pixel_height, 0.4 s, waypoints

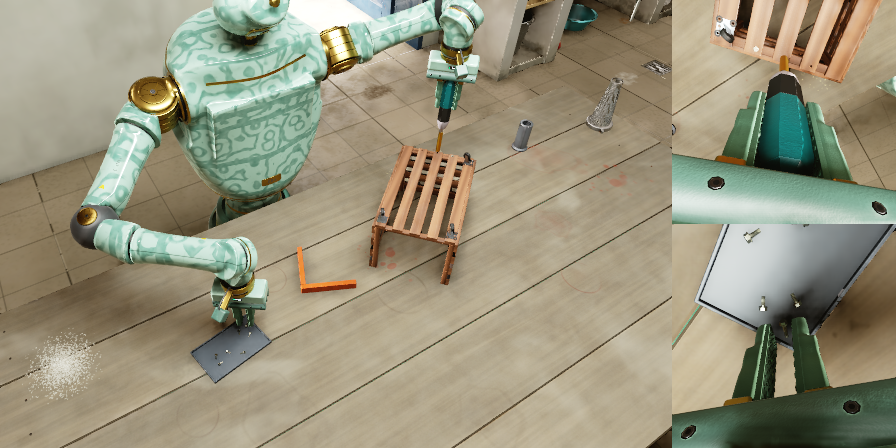R -194 1008 679, 0 100 -1, -100 0 7, 14. L 271 731 1116, 0 100 0, -97 0 23, 29. Base. Camera 1038, 0 72 70, 100 -1 0

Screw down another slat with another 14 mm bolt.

R244319030500499500499 L445103304500500500471 B500499500
